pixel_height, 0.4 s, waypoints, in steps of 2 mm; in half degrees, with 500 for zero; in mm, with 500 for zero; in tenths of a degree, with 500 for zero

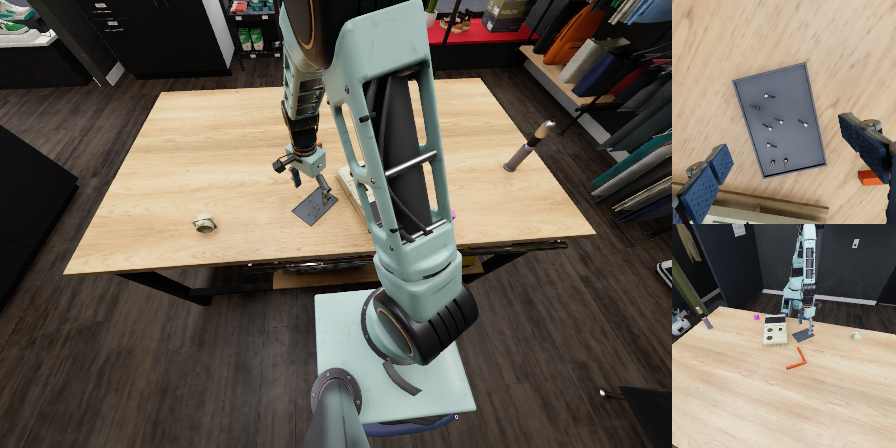R -81 588 460, 0 100 -1, -78 0 63, 112. Base. Camera 1428, 0 87 50, 100 0 0

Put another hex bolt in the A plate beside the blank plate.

R310191419500468500447 B500500500
